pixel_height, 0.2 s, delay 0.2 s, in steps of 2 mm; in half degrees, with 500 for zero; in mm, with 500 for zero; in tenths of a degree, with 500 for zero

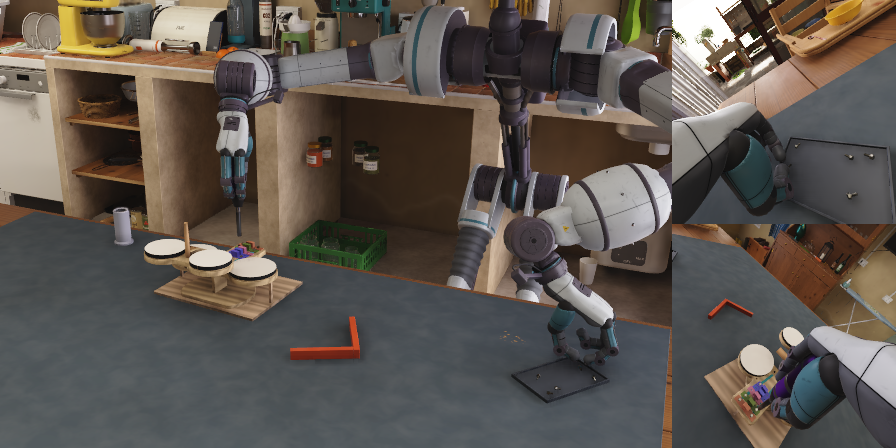R -218 573 1673, 0 100 1, -11 1 -99, 25, tips 22 36 153, 33 81 154, 9 82 154. L 460 771 1264, 1 100 -4, -93 3 37, 0, tips 24 -45 133, 27 -72 136, 9 -54 93. Base. Camera 1547, 0 37 93, 100 0 0

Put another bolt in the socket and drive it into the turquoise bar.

R237186488500500500485t502528490i498489497m499485494 L580369381500501500500i500500500m500500500 B500500500
